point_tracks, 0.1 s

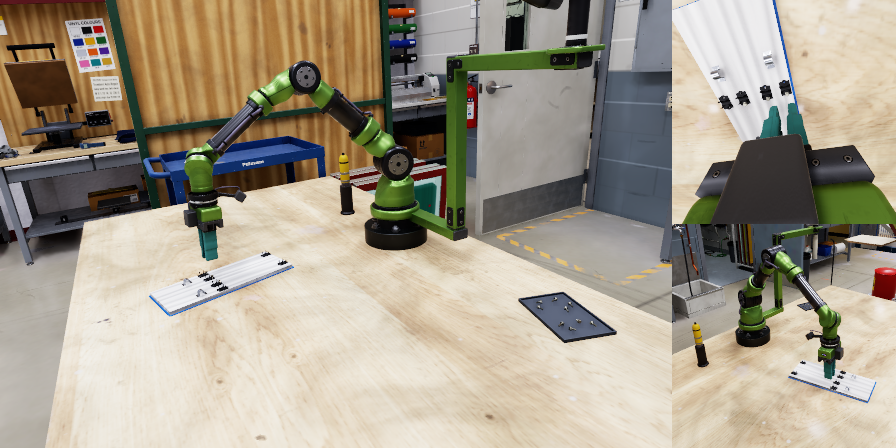R -305 71 1110, 2 95 30, -59 -23 78, 13. Camera 473, -8 -94 -33
0: (203.1, 204.6, 1.074)
1: (211.2, 254.5, 1.097)
2: (206.1, 250.6, 1.123)

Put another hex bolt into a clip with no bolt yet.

0: (208.6, 205.7, 1.046)
1: (218.0, 256.6, 1.071)
2: (212.9, 252.5, 1.097)
